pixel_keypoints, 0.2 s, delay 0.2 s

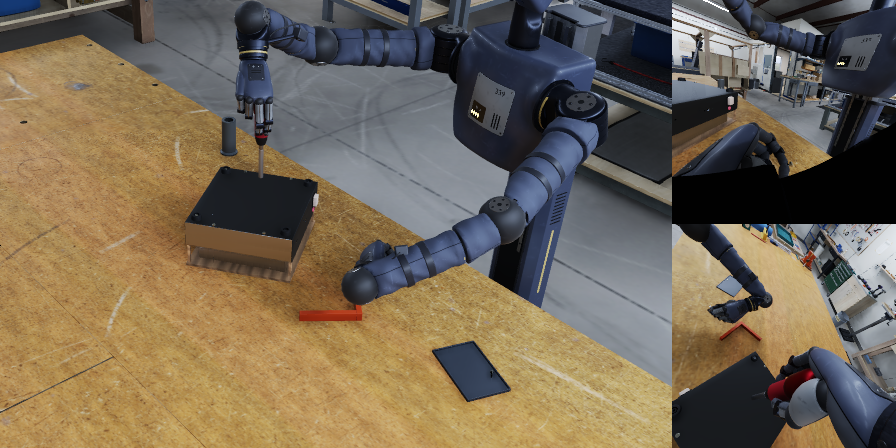R -159 -212 1821, -8 78 62, 16 63 -76, 22, tips 15 29 124, 23 66 125, 6 66 124, -10 43 56, -22 42 51. L 140 91 1843, 62 29 73, 35 73 -59, 0, tips 18 -39 106, 20 -51 108, 7 -45 63, -10 -43 56, -22 -42 51. Base. Camera 1152, 6 -83 -55

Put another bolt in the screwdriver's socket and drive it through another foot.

R462287487456356484460367491t502518495i499491498m500493498r500500500l500500500 L527543496563547499557538498t501488493i502511493m500500500r500500500l500500500 B500500500
